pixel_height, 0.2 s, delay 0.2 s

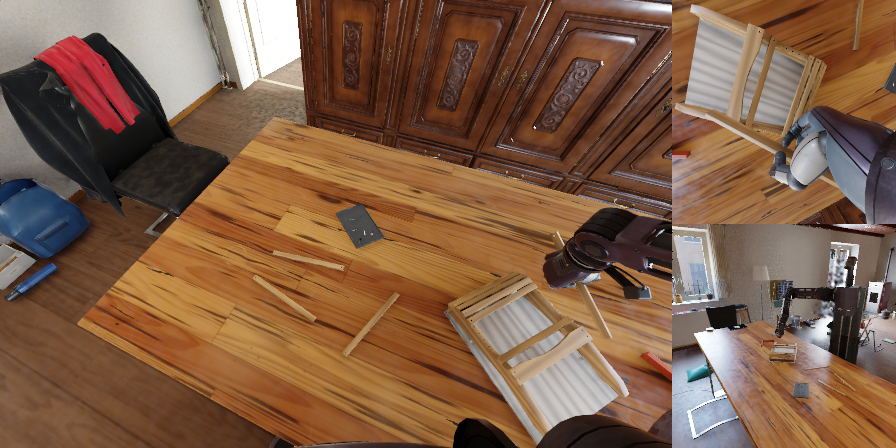R 479 536 256, 80 59 9, -60 79 10, 3, tips 15 28 90, 15 49 91, 6 38 53, -8 36 47, -18 35 43. Base. Head -4 53. Camera 743, 0 80 60, 100 0 0

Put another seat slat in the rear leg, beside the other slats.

R567284189485446518497t500507497i501494497m500500500r500500501l500500500 B500500500
